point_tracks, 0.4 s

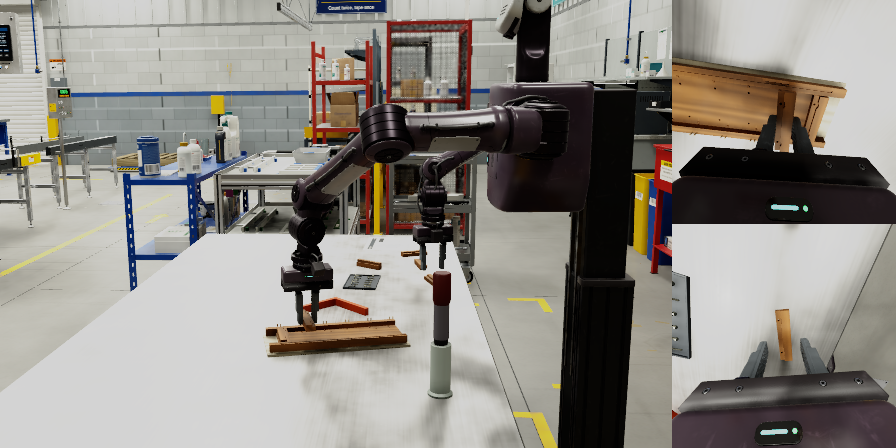R 287 123 2122, 1 98 19, 98 -5 21, 46. L -65 212 1614, -1 97 26, -97 5 -22, 21. Base. Camera 1336, -1 -98 -19
0: (432.0, 224.7, 2.099)
1: (420.9, 265.1, 2.115)
2: (442.1, 263.7, 2.129)
10: (305.9, 266.2, 1.583)
11: (297.2, 317.5, 1.610)
12: (315.1, 316.0, 1.619)
base: (0.000, 0.000, 0.000)

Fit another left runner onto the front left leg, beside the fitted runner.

0: (432.0, 224.7, 2.099)
1: (421.0, 265.1, 2.115)
2: (442.1, 263.6, 2.129)
10: (305.2, 269.8, 1.595)
11: (301.1, 320.0, 1.625)
12: (309.8, 319.5, 1.629)
